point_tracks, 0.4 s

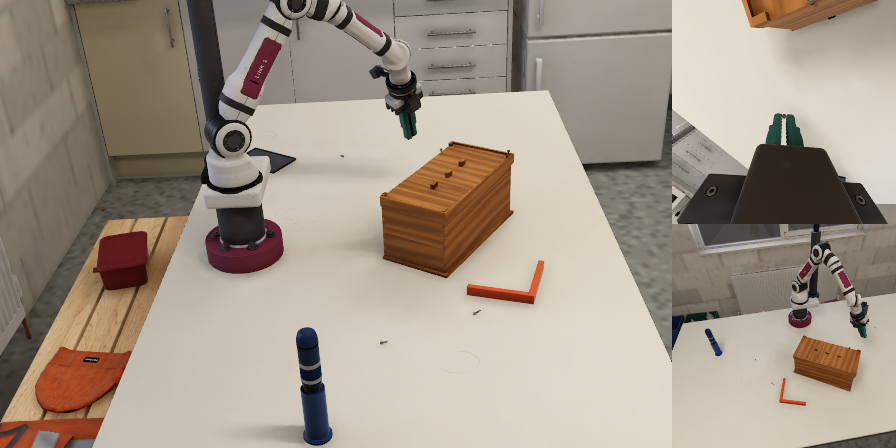R 177 -219 2028, 19 61 77, -77 58 -27, 6. Camera 975, -8 -87 -49
0: (402.7, 94.9, 1.935)
1: (413.2, 128.2, 2.032)
2: (405.1, 134.2, 2.025)

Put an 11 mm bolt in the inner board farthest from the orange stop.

0: (406.6, 88.1, 1.869)
1: (422.2, 132.9, 1.935)
2: (416.0, 137.2, 1.926)
